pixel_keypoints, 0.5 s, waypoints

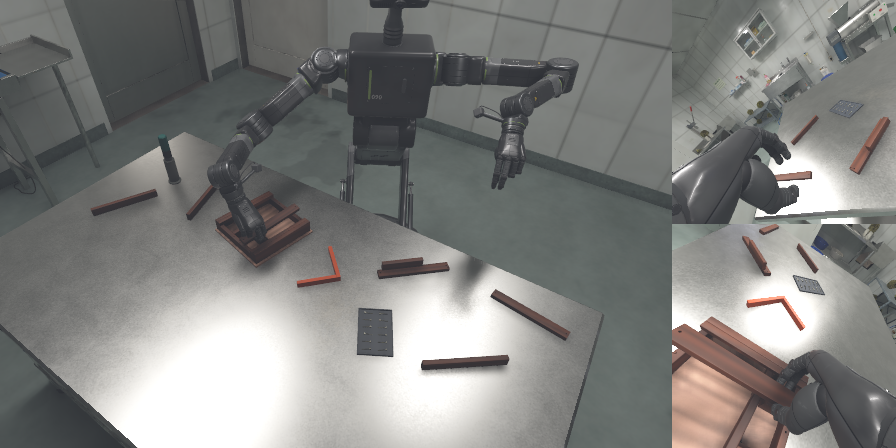R -255 27 1422, -7 57 82, 67 64 -38, 21, tips 14 29 124, 23 65 125, 6 66 125, -10 43 56, -22 42 51. L 458 -120 1287, -9 90 42, 26 -39 88, 36, tips 15 -22 125, 24 -72 125, 7 -73 125, -10 -40 66, -21 -39 60. Base. Camera 1059, 1 -73 -68

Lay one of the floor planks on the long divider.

R415473512417508504421515506t504529489i498484495m500487494r500500500l501500500 L669374500t500500500i500500500r500499499l500500500 B500500500
